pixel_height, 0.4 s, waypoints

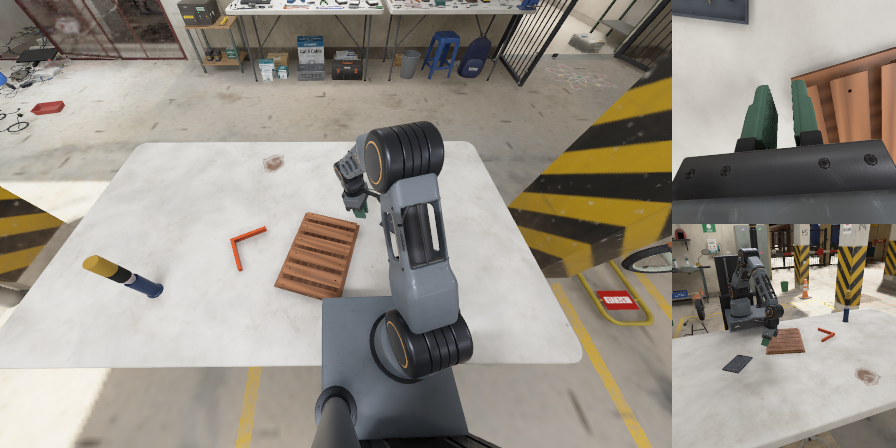R 92 651 480, 29 94 -16, -38 -4 -92, 17. Base. Camera 733, 0 83 55, 100 0 0

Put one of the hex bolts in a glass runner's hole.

R389203070479512453495 B500500500
